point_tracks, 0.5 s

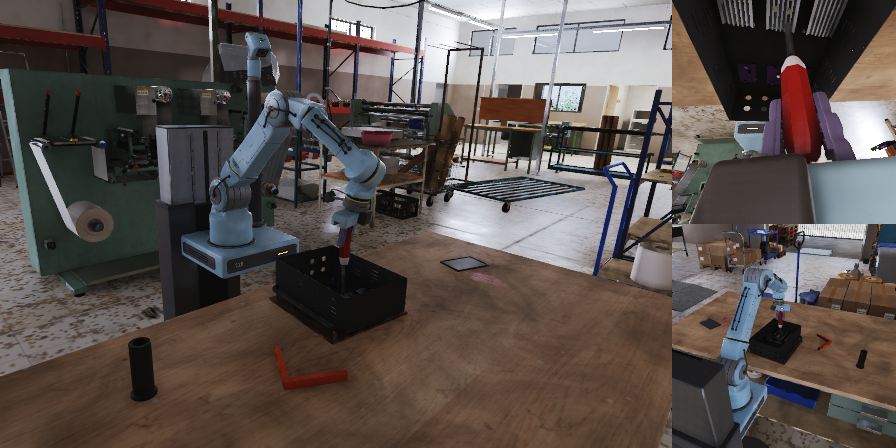R 29 40 1137, -22 90 37, -51 21 -84, 27. Base. Camera 559, 4 -96 -28
0: (357.0, 196.0, 1.093)
1: (350.2, 236.0, 1.156)
2: (341.6, 240.3, 1.117)
base: (0.000, 0.000, 0.000)

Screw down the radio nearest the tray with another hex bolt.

0: (357.1, 193.4, 1.090)
1: (348.0, 234.6, 1.144)
2: (344.2, 236.5, 1.127)
